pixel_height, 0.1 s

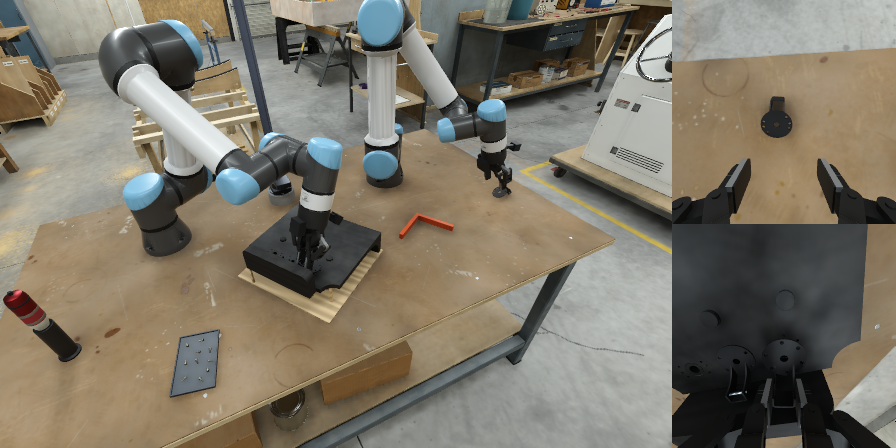R -106 588 600, -24 95 -21, 68 1 -73, 22. L 526 638 1006, 31 94 12, 34 0 -94, 68. Camera 724, -3 63 78, 100 5 0

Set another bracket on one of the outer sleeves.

R304258134500500500478 L499178082500493499500
